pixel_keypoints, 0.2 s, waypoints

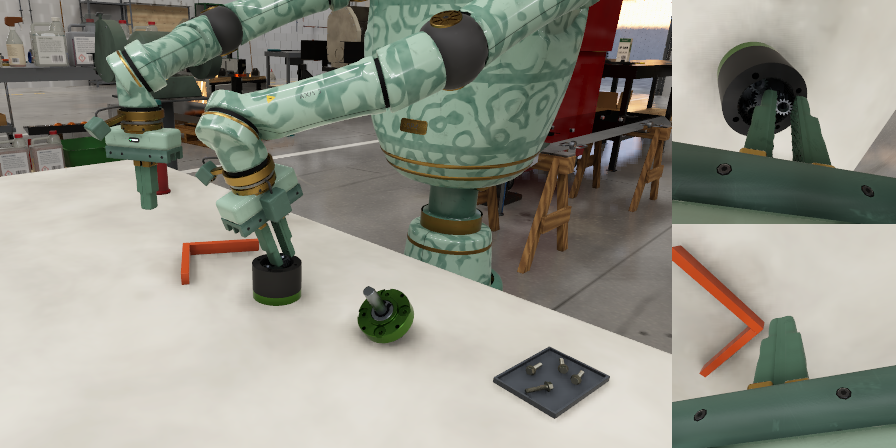R -311 -38 892, -3 94 33, -96 -11 24, 0. L -82 42 794, 24 81 54, 67 -54 51, 15. Base. Camera 367, 3 -94 -33

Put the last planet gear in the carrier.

R307357500 L418440503450536498440548507
